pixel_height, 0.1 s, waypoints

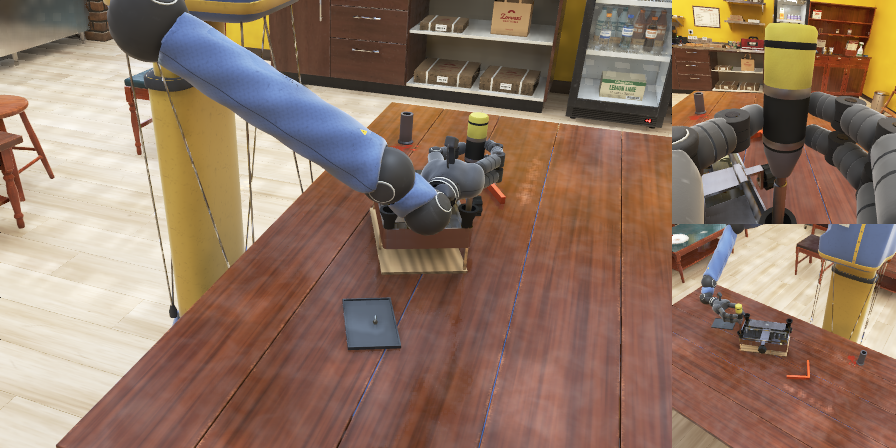R 268 484 1163, 45 -2 89, 89 0 -45, 31, tips 0 -26 176, 15 27 178, -15 27 178. Base. Camera 757, 0 48 87, 100 -1 0

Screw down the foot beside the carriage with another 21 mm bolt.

R472155264500500502486t500522492i500483495m500484495 B500500500
